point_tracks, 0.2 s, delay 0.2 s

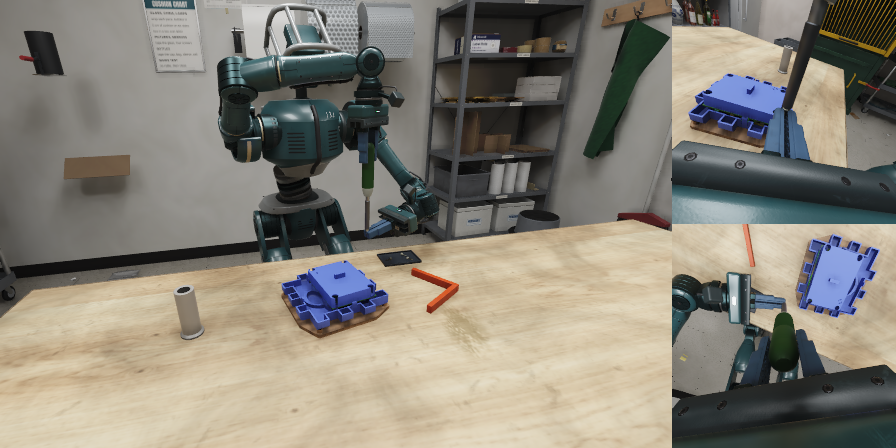R 78 -164 827, 2 93 36, -61 29 -74, 30. L 91 24 904, -83 38 -40, -52 -31 80, 3. Base. Camera 466, -2 -94 -35
0: (367.8, 104.1, 0.784)
1: (372.5, 154.6, 0.845)
2: (361.4, 157.6, 0.808)
10: (402.7, 215.4, 0.952)
11: (366.4, 230.7, 0.913)
12: (371.5, 233.4, 0.895)
base: (0.000, 0.000, 0.000)

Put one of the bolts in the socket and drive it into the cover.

0: (367.5, 104.3, 0.784)
1: (370.5, 155.9, 0.831)
2: (363.5, 156.7, 0.822)
10: (402.8, 214.6, 0.951)
11: (366.7, 229.9, 0.911)
12: (371.2, 232.3, 0.895)
